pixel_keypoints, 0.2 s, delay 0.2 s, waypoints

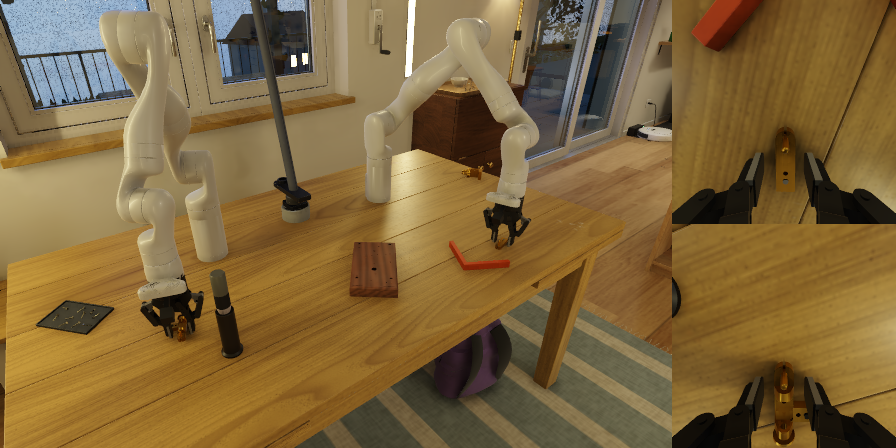R -361 236 967, 3 88 47, -96 15 -22, 39. L 508 39 1273, 4 88 48, -77 -28 57, 38. Camera 687, -3 -88 -48

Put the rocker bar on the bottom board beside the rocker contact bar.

R332588501351649498338653504 L671465500660515494669520507
